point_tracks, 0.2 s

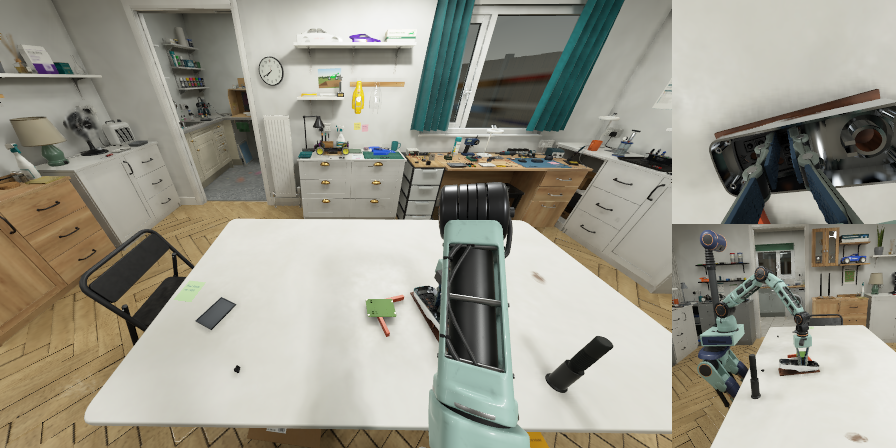R 377 291 810, -1 84 54, 18 54 -83, 15. Base. Head 1 33. Camera 725, 0 -84 -54
0: (448.7, 280.2, 0.745)
1: (436.7, 299.5, 0.824)
2: (442.1, 307.5, 0.796)
base: (0.000, 0.000, 0.000)
head: (0.015, 0.574)

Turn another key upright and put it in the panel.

0: (448.5, 280.5, 0.746)
1: (437.0, 300.4, 0.823)
2: (441.5, 307.1, 0.799)
head: (0.015, 0.573)
